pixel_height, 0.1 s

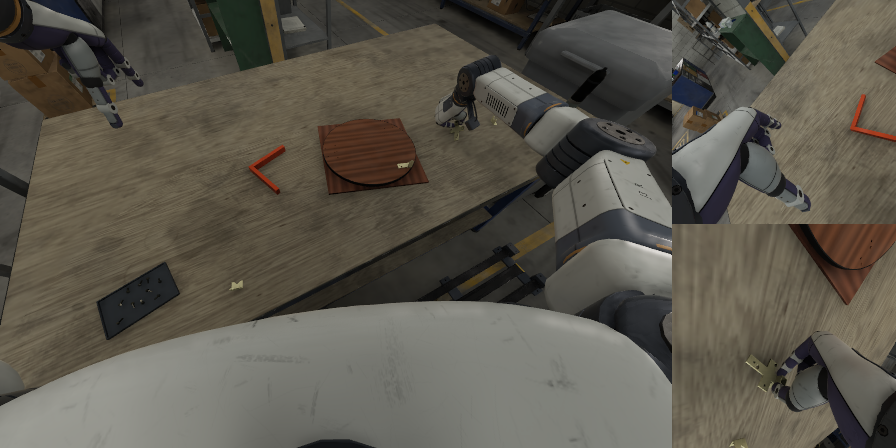R 402 490 668, 69 64 35, -72 60 33, 1, tips 15 34 124, 16 56 125, 7 44 65, -10 41 58, -21 40 53. L -360 229 379, 0 100 0, 13 0 -99, 72, tips 15 12 123, 15 -106 124, 6 -43 74, -10 -40 66, -21 -39 60. Base. Camera 520, 0 87 50, 100 0 0

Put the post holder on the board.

R455123031500500500499t501510497i502489496m500501498r499502498l500502498 L125097292500500500499t500500500i500500500m500500500r500500500l500500500
